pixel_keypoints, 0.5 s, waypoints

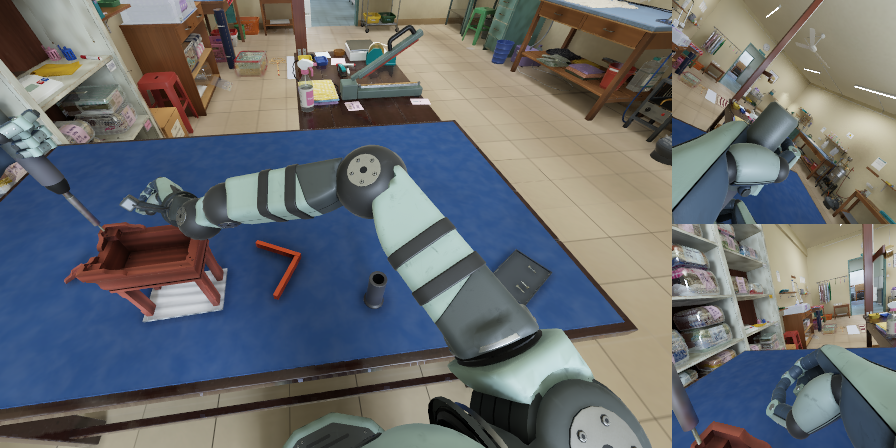R -397 -42 543, -90 30 32, -10 -84 53, 0, tips 15 34 90, 16 42 91, 6 37 57, -8 35 50. L -387 -125 360, 98 -17 4, 16 77 -62, 0, tips 30 -55 86, 17 -30 59, 5 -30 58, -8 -27 53. Base. Head -23 48. Camera 1361, 0 -67 -74

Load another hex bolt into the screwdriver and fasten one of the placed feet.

R347437499t500502498i500498499m500500500r500500500 L132388512212374514220362514t499496497i502493487m500491489r499489492 B500500500 E501500
